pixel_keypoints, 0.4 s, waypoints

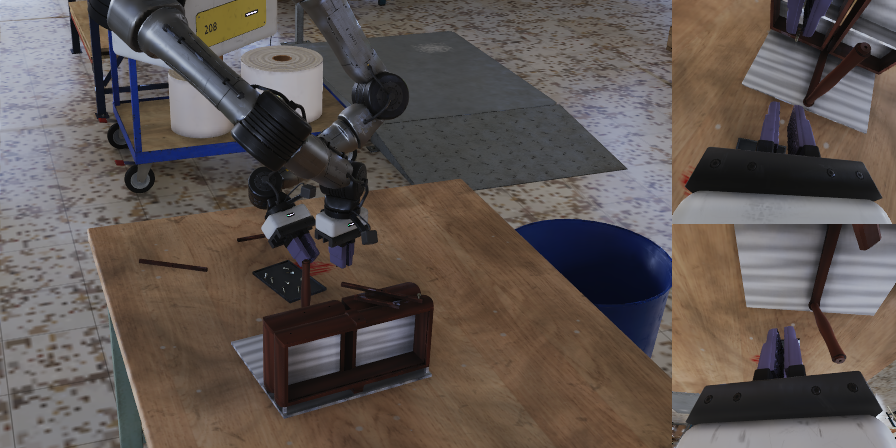R 10 67 2055, -2 88 47, -76 29 -59, 6. L -59 65 2147, 52 81 -27, -76 29 -58, 14. Base. Camera 1174, 2 -89 -46

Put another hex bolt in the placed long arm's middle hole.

R518440471519522472512527473 L442471509451555531462549529 B500500500
